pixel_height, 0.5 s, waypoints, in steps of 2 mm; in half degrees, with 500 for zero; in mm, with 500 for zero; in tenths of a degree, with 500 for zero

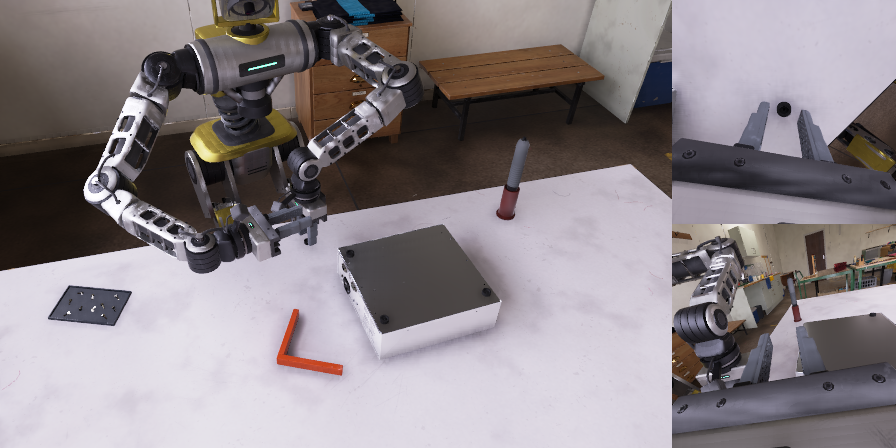R -70 737 886, 86 -1 51, 51 0 -86, 30. L -69 925 1042, 0 100 0, -55 0 84, 36. Base. Camera 1710, 0 65 76, 100 0 0

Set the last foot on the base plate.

R300216487500500500500 L307237387500500500500 B500500500
